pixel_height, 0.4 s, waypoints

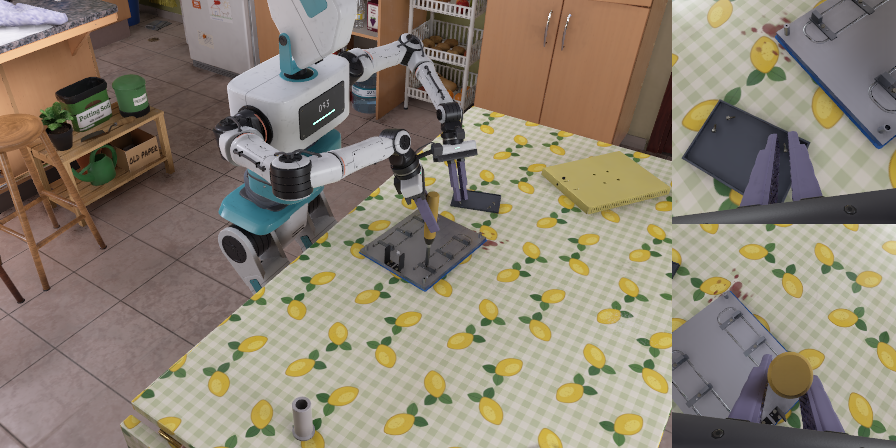R 234 984 1287, 42 91 -3, -8 0 -100, 31. L 369 1123 1600, 15 87 -47, -95 0 -30, 12. Base. Camera 1153, -1 61 79, 100 2 0

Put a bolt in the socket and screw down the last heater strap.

R433221170500500500469 L459198021 B500500500
